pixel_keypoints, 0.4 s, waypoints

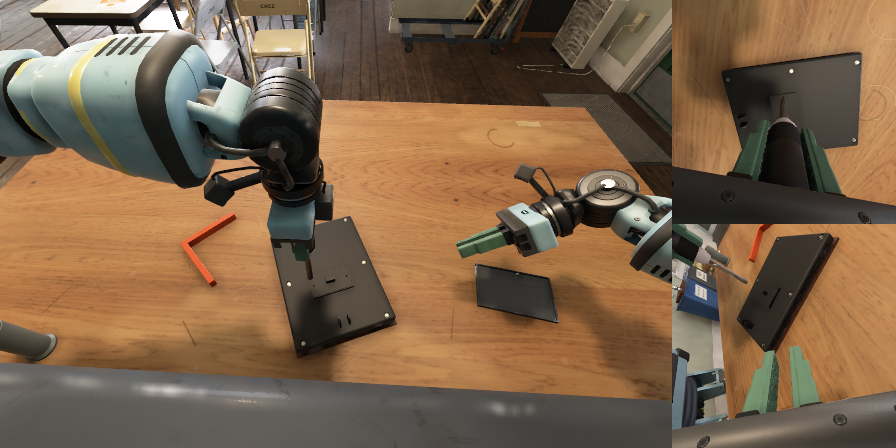R 232 43 512, -85 39 36, 25 -30 92, 13. L -49 28 431, 0 59 81, 4 -81 59, 31. Base. Head 3 54. Camera 555, 0 -59 -81

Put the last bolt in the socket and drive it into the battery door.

R718490465645541519648539502 L457454526467524500465541541 B500500500
